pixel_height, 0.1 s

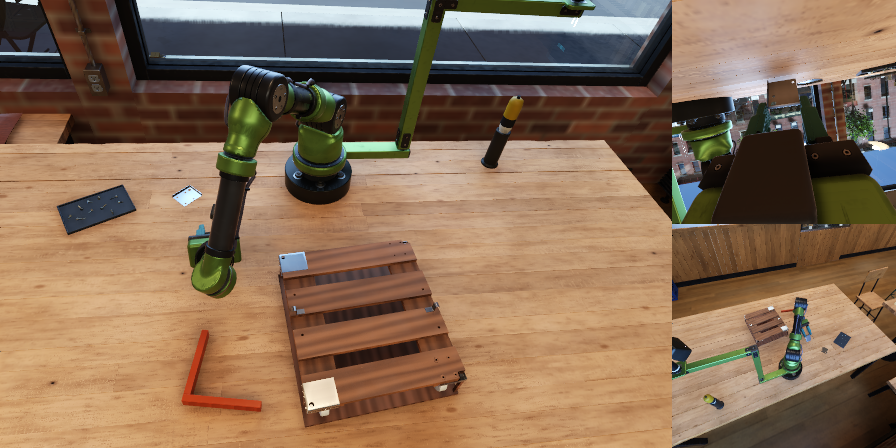R -196 727 615, -20 46 86, -97 0 -22, 44. Camera 778, 6 74 67, 100 -8 0

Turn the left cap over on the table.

R215234047482500496498
